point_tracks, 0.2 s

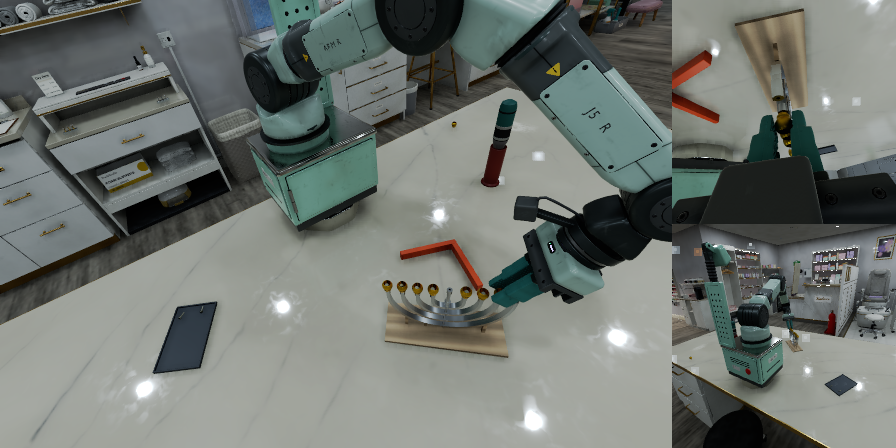R 258 104 469, -38 59 71, -20 69 -69, 17. Camera 1330, -15 -72 -68
0: (575.1, 248.8, 0.384)
1: (499.9, 280.3, 0.481)
2: (504.2, 300.6, 0.456)

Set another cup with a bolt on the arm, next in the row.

0: (576.7, 248.5, 0.384)
1: (501.3, 280.8, 0.480)
2: (505.4, 299.7, 0.457)
